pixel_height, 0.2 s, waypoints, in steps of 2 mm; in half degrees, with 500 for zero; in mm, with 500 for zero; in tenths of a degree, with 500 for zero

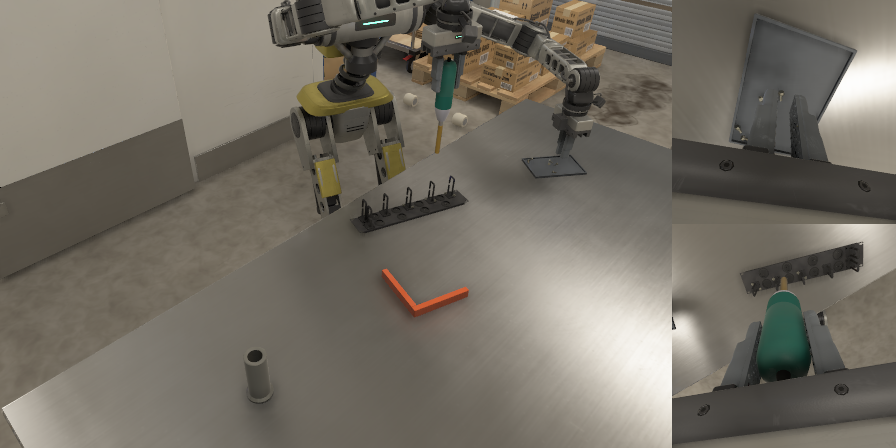R 230 484 1087, 0 100 0, -91 0 -40, 36. L 625 784 1312, 0 100 -1, 22 -1 -98, 13. Base. Camera 1590, 0 62 78, 100 0 0

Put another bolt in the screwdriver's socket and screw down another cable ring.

R444082554500500500490 L561154398500500500508 B500500500
